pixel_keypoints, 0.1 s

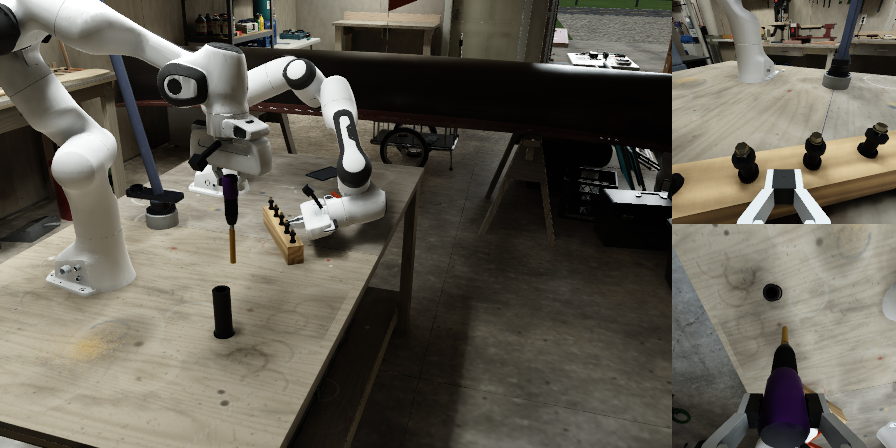R -228 -90 1241, -3 92 38, -85 -22 48, 34. L -128 0 1686, -97 22 -6, -15 -40 91, 0. Camera 1511, 2 -92 -40

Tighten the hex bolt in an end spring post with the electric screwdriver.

R401347539409429538395423535 L495486501456498501456502501
